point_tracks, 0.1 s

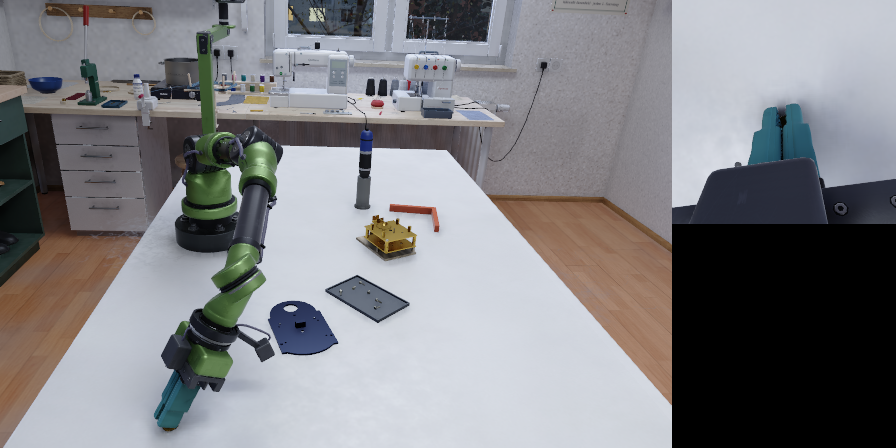R -234 266 731, -47 88 9, -54 -37 76, 6. Camera 571, 4 -91 -41
0: (205.9, 339.9, 0.721)
1: (170.4, 419.7, 0.722)
2: (164.8, 407.8, 0.741)

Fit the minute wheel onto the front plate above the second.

0: (205.8, 338.1, 0.719)
1: (170.1, 417.8, 0.721)
2: (164.7, 406.4, 0.740)
